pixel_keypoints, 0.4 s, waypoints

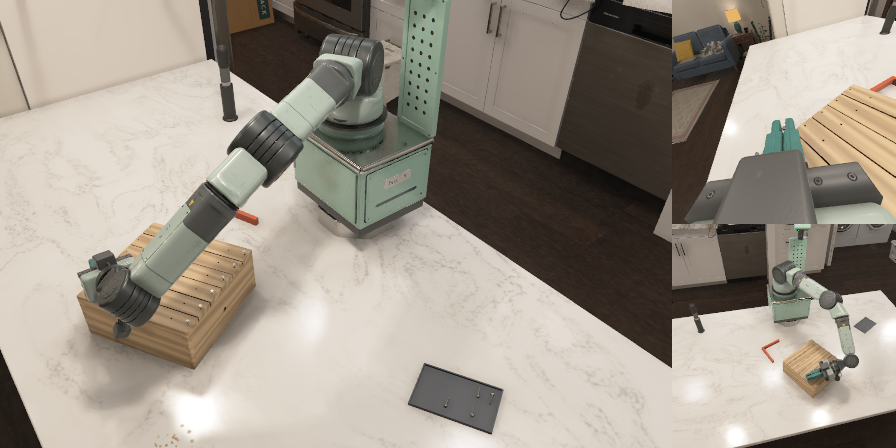R -451 78 1156, -54 -18 82, 82 -34 47, 6. Camera 913, 0 -78 -62

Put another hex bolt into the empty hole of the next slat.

R278589502258567503268561500
